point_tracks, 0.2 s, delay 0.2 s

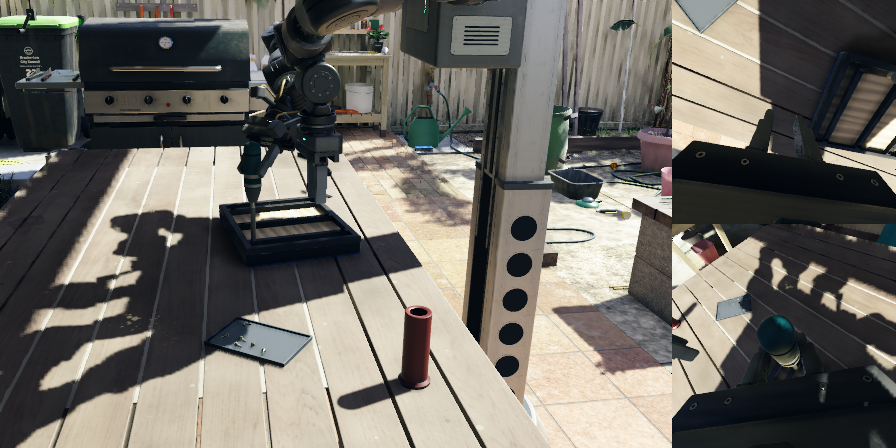R -170 -112 1316, -38 82 -44, -89 -18 43, 36. L -36 -56 1214, -1 94 34, -35 -33 88, 28. Base. Camera 543, 2 -94 -34
0: (276.0, 123.5, 1.368)
1: (262.9, 169.9, 1.304)
2: (239.9, 165.9, 1.328)
10: (316.1, 129.8, 1.173)
11: (311.9, 189.5, 1.236)
12: (320.1, 196.9, 1.193)
base: (0.000, 0.000, 0.000)

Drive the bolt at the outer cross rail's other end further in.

0: (275.5, 125.0, 1.369)
1: (255.1, 170.0, 1.312)
2: (246.7, 168.5, 1.321)
10: (316.0, 129.7, 1.173)
11: (311.8, 189.5, 1.236)
12: (320.0, 196.8, 1.193)
